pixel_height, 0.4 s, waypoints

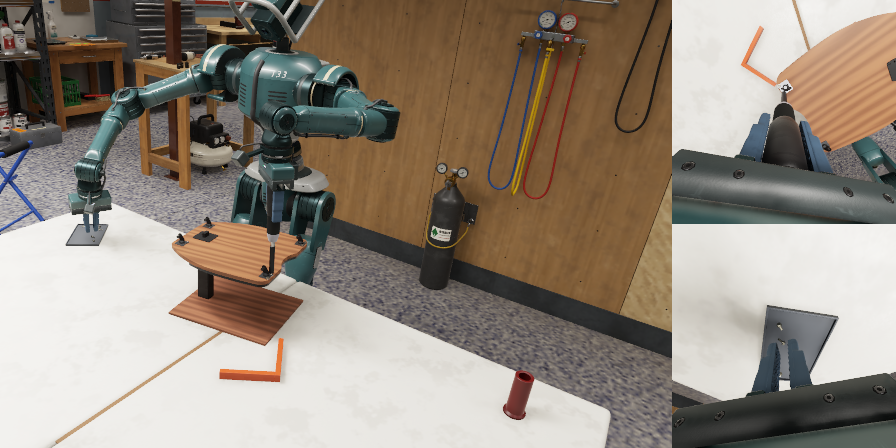R -686 759 1493, -14 97 20, -83 0 -56, 12. L -90 468 1067, 1 100 -1, -38 1 93, 35. Base. Camera 808, 4 41 91, 100 -10 0

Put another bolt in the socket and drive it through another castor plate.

R091231031 L273215332500500500486 B500500500
